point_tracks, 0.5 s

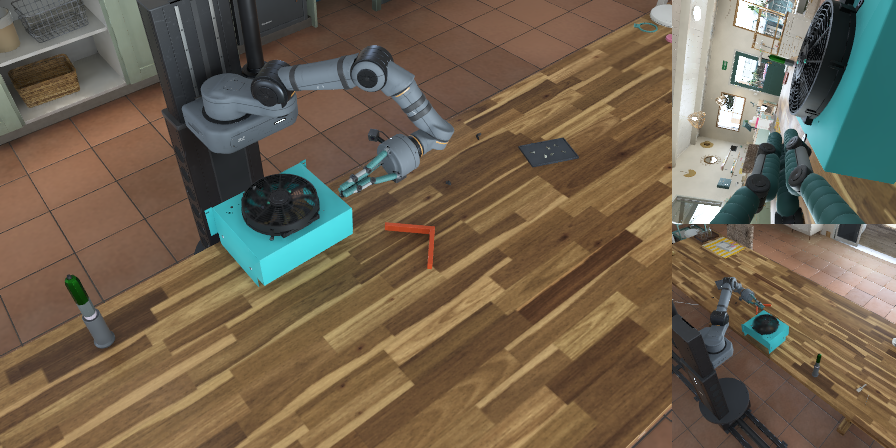R 23 -85 1487, -80 51 -32, -45 -14 88, 5. Base. Camera 1205, -4 -69 -72
0: (382.5, 164.5, 1.525)
1: (346.7, 188.7, 1.476)
2: (342.0, 187.7, 1.498)
base: (0.000, 0.000, 0.000)

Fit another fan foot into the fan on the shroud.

0: (380.5, 173.0, 1.538)
1: (345.2, 196.9, 1.487)
2: (340.8, 195.8, 1.506)
